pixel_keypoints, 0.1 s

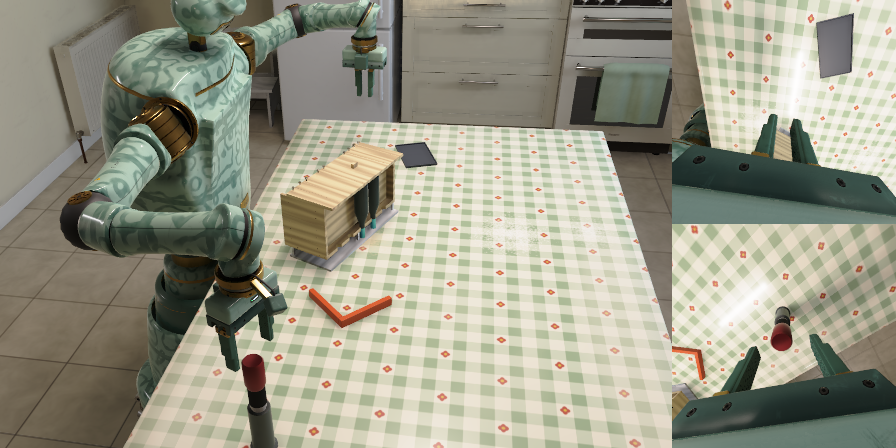R -133 190 1065, 4 84 54, -57 46 -68, 70. L 79 -362 1885, 4 84 53, 96 12 -26, 20. Base. Camera 1723, -4 -84 -54

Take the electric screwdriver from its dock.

R405590499432657499394707499 L527237500 B500500500
